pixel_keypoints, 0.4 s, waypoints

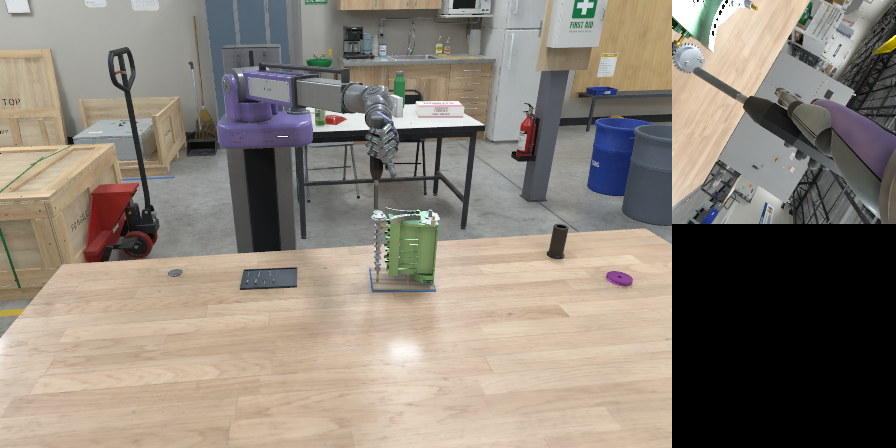R 65 -149 1057, -65 57 -51, 75 36 -55, 0, tips 65 96 79, 21 42 87, 5 33 80, -11 29 74, -28 36 71. Base. Camera 659, -1 -91 -42

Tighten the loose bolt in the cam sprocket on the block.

R562356492528392492535396492t499499501i500499496m500500495r500500495l500500498 B500500500
